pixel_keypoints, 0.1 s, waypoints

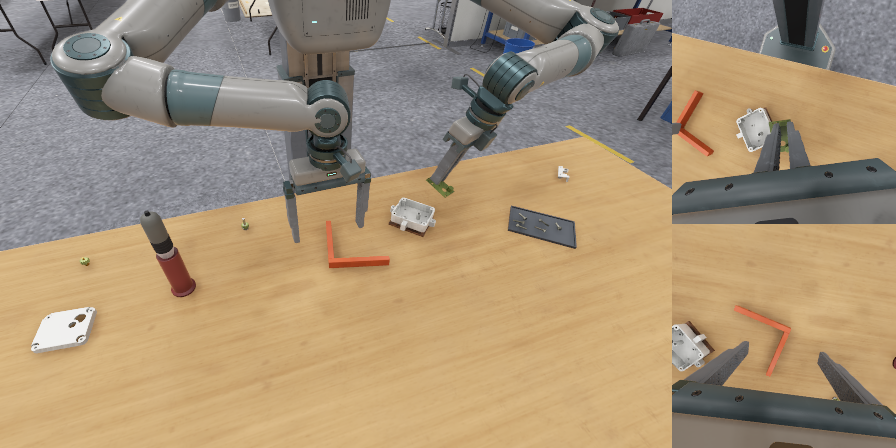R -16 8 722, 0 73 69, -95 22 -23, 128. L 248 -114 829, -26 58 77, 72 -41 55, 13. Base. Camera 589, 0 -73 -69

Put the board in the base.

R491434500524493500457516500 L615388478587439478584446484 B500500500
